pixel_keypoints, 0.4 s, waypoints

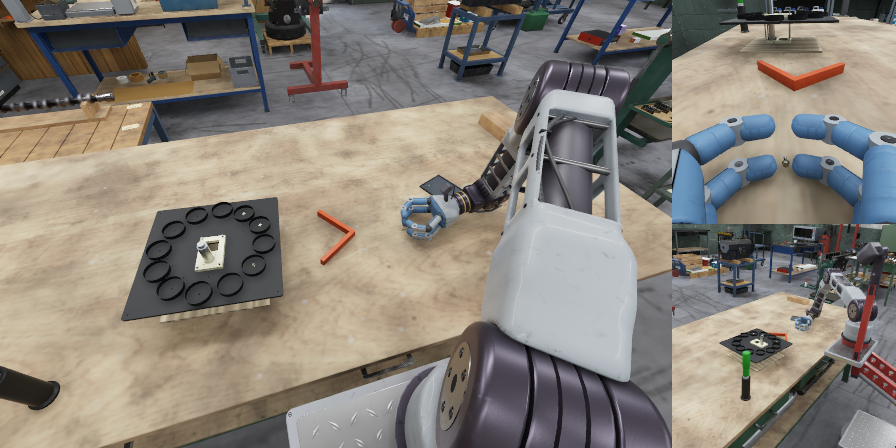R 188 1 790, -93 36 3, -26 -72 65, 12, tips 19 -14 131, 18 14 131, -18 14 131, -18 -14 131. Base. Head -16 48. Camera 614, 0 -67 -74

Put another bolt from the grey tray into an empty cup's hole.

R606474504569507498563492505t500500500i500501500m500500500r500500500
